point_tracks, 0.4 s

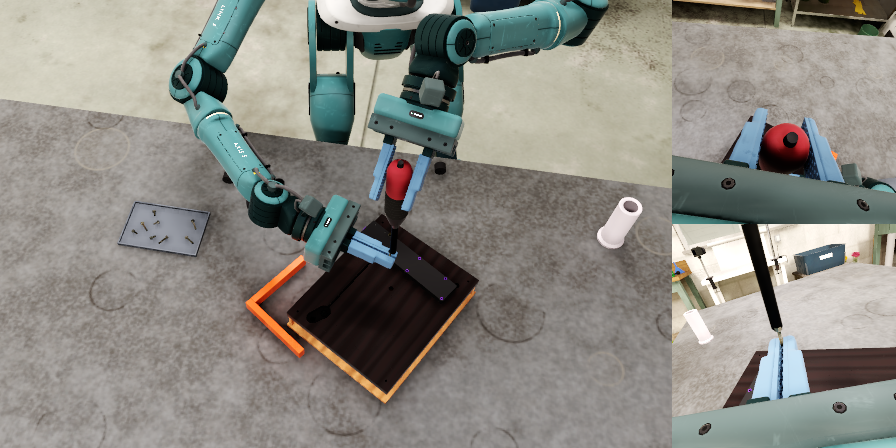R 81 53 1069, 90 41 -12, -41 77 -49, 2. L 73 -36 883, -31 94 10, -91 -33 24, 34. Base. Camera 1830, 0 -54 -84
0: (317.6, 225.4, 1.083)
1: (389.2, 251.3, 1.074)
2: (384.0, 262.4, 1.063)
10: (421.7, 106.2, 0.871)
11: (372.2, 188.7, 0.890)
12: (410.9, 202.0, 0.877)
base: (0.000, 0.000, 0.000)

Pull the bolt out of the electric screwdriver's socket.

0: (318.9, 225.8, 1.085)
1: (390.2, 252.2, 1.076)
2: (385.4, 262.3, 1.066)
10: (421.9, 104.2, 0.869)
11: (378.8, 189.0, 0.884)
12: (400.8, 197.0, 0.878)
